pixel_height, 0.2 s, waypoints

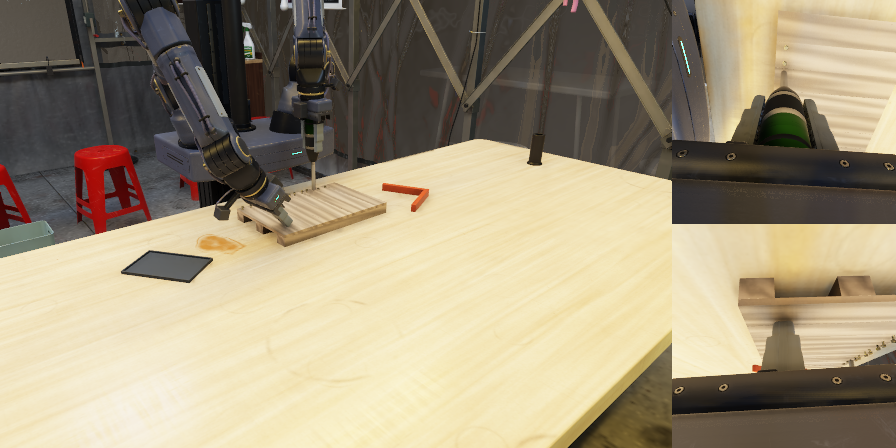R -113 434 1025, 43 79 44, -71 0 70, 0. L -61 326 1264, 0 100 1, 64 1 -77, 38. Base. Camera 477, 0 40 92, 100 0 0

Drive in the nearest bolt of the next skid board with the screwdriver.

R285220041500500500501 L312146146500500500490 B500500500
